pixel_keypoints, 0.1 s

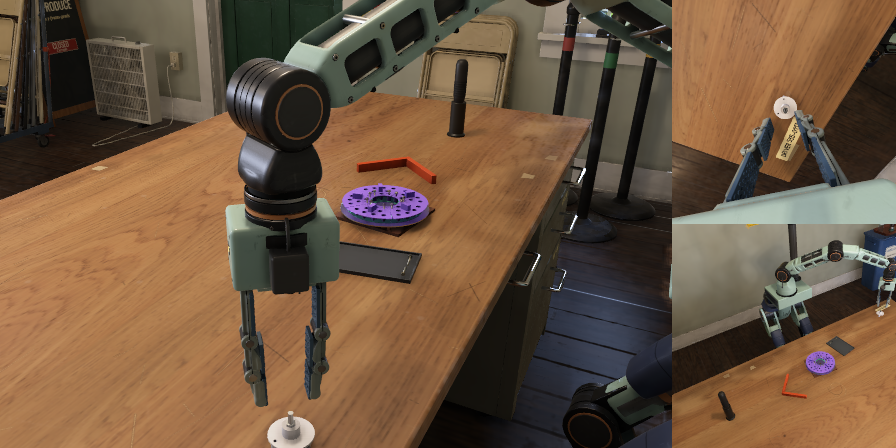R -50 155 645, -1 91 42, 98 -8 20, 40. Base. Camera 509, 1 -91 -42

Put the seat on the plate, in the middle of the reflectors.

R449579506 B500500500
